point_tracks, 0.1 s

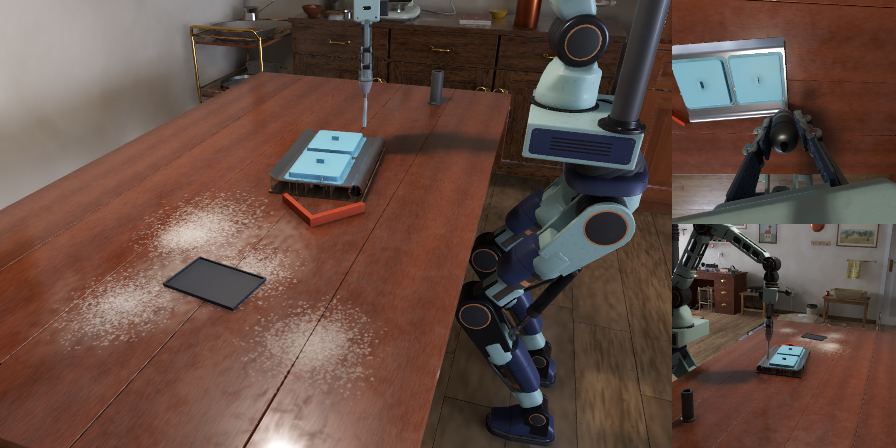R 75 -384 1368, 2 86 51, 5 -51 86, 36. Base. Camera 554, 0 -87 -49
0: (365.6, 17.8, 1.307)
1: (365.2, 71.6, 1.344)
2: (365.2, 65.5, 1.392)
base: (0.000, 0.000, 0.000)

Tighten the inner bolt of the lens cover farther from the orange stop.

0: (361.1, 10.1, 1.281)
1: (360.8, 64.6, 1.322)
2: (360.9, 59.7, 1.362)
